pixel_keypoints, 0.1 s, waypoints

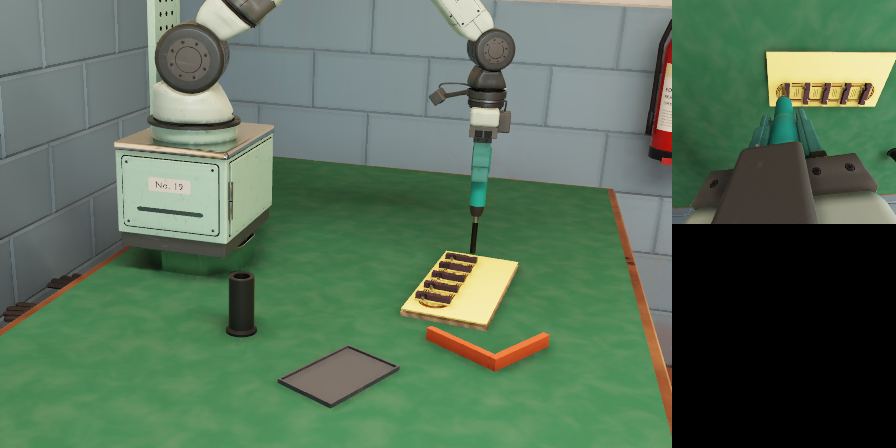R 263 -95 1522, -3 95 31, -17 30 -94, 34. Camera 552, 4 -95 -31

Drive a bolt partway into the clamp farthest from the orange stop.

R646324500641418490640423510
